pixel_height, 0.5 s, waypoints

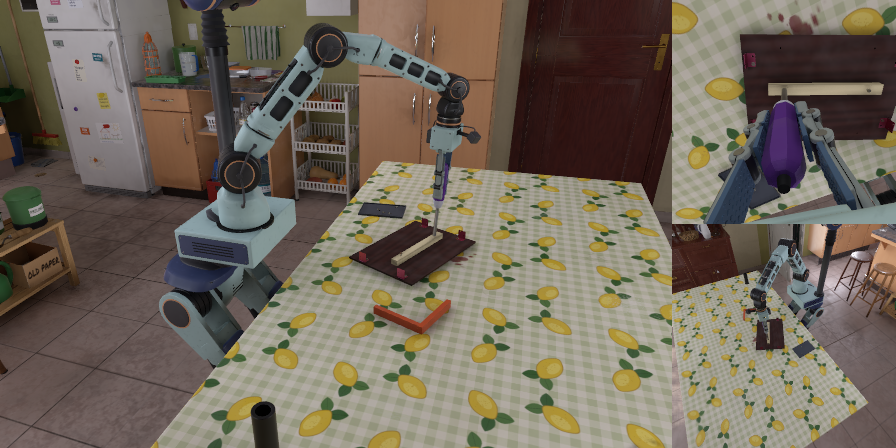R 277 551 1354, -5 100 0, -48 -3 -88, 28. Base. Camera 726, -1 43 90, 100 3 0

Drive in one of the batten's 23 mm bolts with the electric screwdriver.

R439190169500500500473 B500500500
